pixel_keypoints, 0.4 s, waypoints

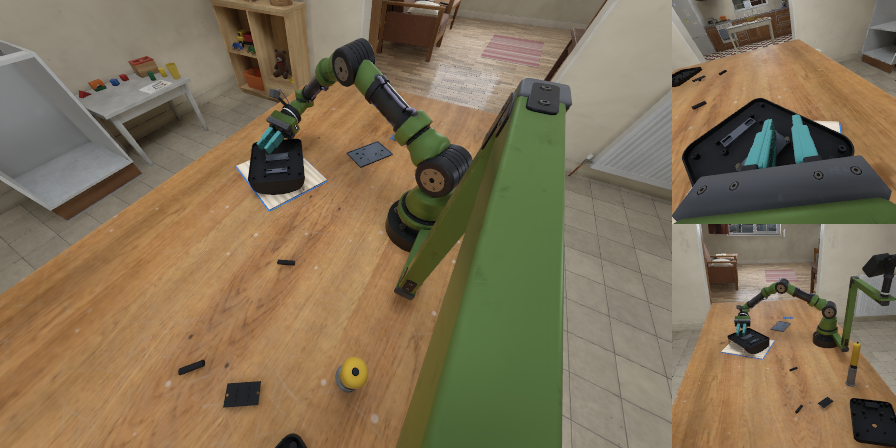R -230 -253 730, -56 81 -16, -80 -49 35, 25. Camera 537, 0 -59 -81

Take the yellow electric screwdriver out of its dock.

R451342496
